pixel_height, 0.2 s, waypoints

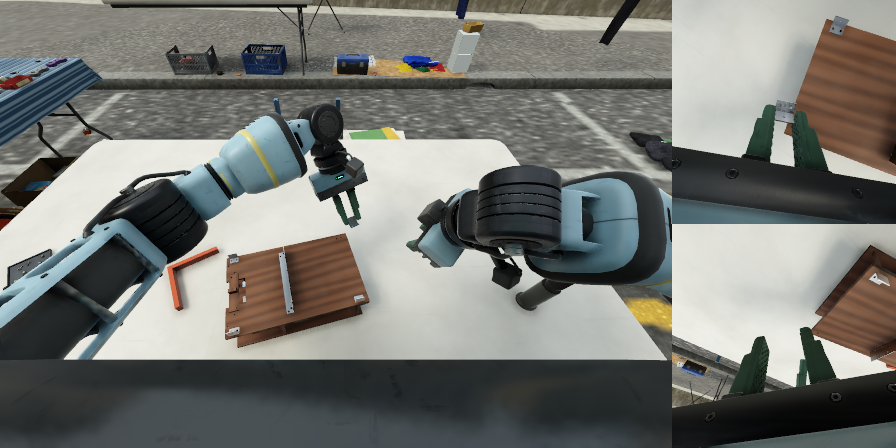R 158 366 259, -12 88 46, -65 28 -71, 34. L 34 425 359, 31 89 -33, -90 17 -39, 19. Base. Camera 606, 0 78 62, 100 0 0

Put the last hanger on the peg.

R440245224486478486500 L342220156526508521490 B500500500
